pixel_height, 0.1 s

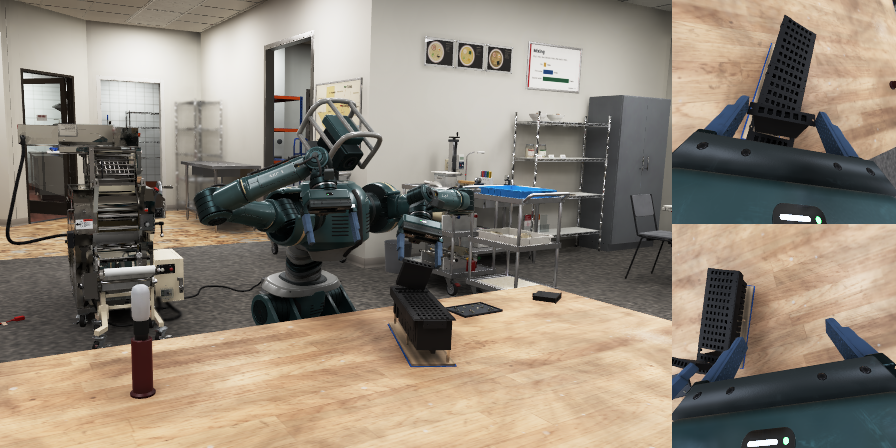R 0 237 1433, 21 87 -45, -91 0 -42, 110. L 227 309 1551, -7 73 -68, -96 -22 -14, 93. Base. Camera 502, 0 14 99, 100 -2 0

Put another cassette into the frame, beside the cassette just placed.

R333237265 L419258193495500499487 B500500500
